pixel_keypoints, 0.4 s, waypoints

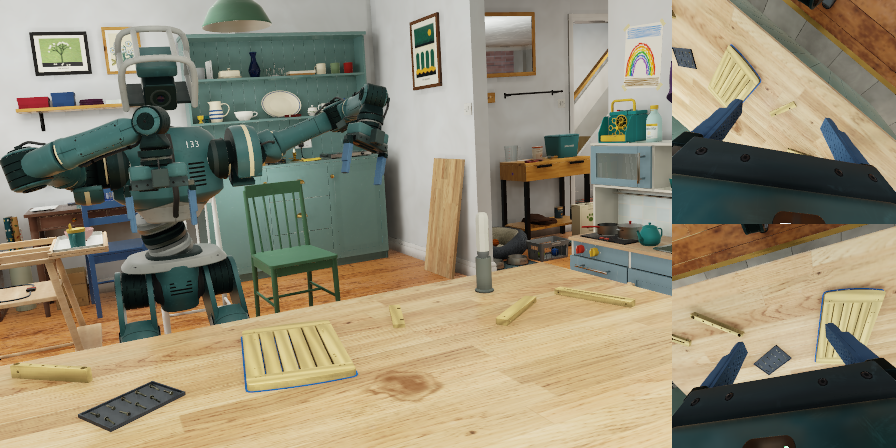R -356 -3 1240, 8 98 16, 92 -13 36, 110. L 67 -126 1519, -15 98 -14, 71 20 68, 110. Base. Camera 447, -8 -98 -16

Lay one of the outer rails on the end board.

R322411500 L520391493519470482485434485
